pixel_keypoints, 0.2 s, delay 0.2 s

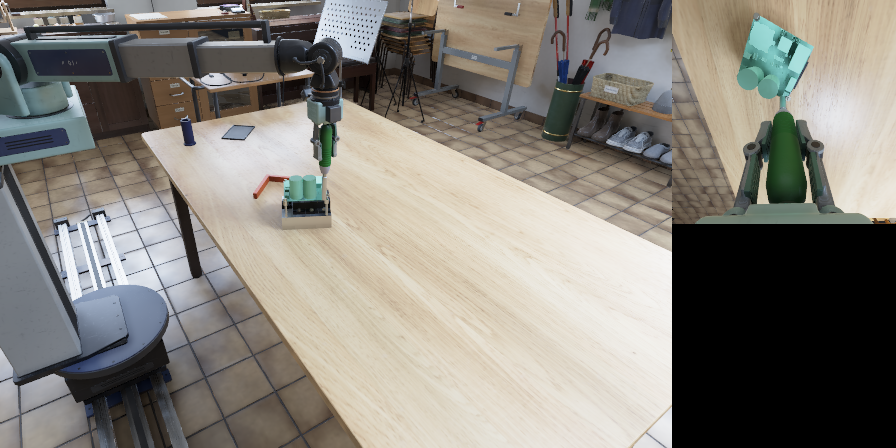R -27 -180 1075, -1 84 54, 84 -29 46, 30. Base. Camera 1428, 1 -84 -55

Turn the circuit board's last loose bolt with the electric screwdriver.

R488323502486393509493391496 B500500500
